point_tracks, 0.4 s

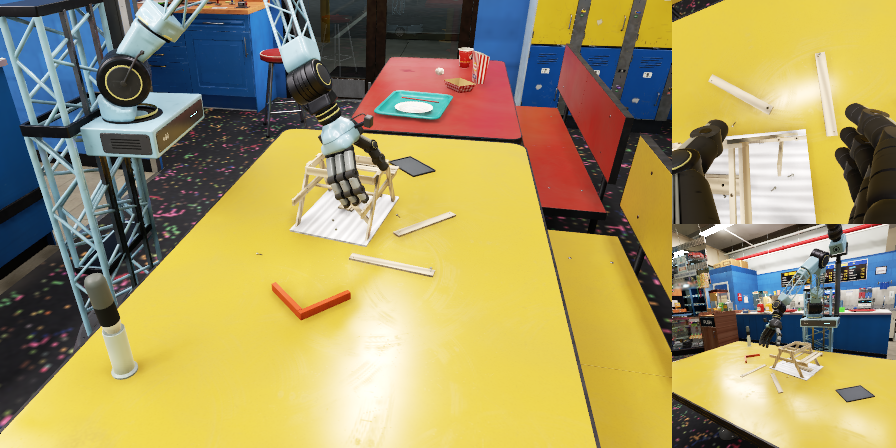R 80 -112 1302, 51 79 33, -49 59 -64, 135, tips 0 -79 176, 30 79 178, 0 79 179, -30 79 179. Base. Camera 729, -1 -87 -49
0: (342.6, 138.1, 1.262)
1: (380.3, 162.6, 1.352)
2: (352.4, 195.6, 1.252)
3: (0.000, -0.079, 0.176)
4: (0.030, 0.079, 0.178)
5: (0.000, 0.079, 0.179)
6: (-0.030, 0.079, 0.179)
base: (0.000, 0.000, 0.000)

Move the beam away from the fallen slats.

0: (340.3, 121.1, 1.297)
1: (377.8, 148.5, 1.389)
2: (342.1, 179.1, 1.280)
3: (0.000, -0.091, 0.176)
4: (0.030, 0.088, 0.178)
5: (0.000, 0.088, 0.179)
6: (-0.030, 0.089, 0.179)
